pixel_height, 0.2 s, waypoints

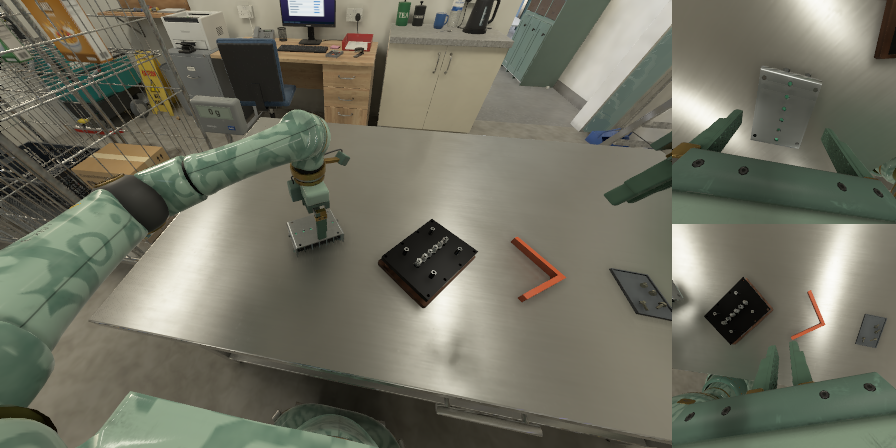R 407 212 233, -4 98 21, 98 0 18, 17. L -55 410 369, 0 100 0, 38 0 -93, 110. Base. Head 10 50. Camera 505, 0 77 64, 100 0 0

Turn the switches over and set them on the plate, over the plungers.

R627193293 L313216094 B500500500
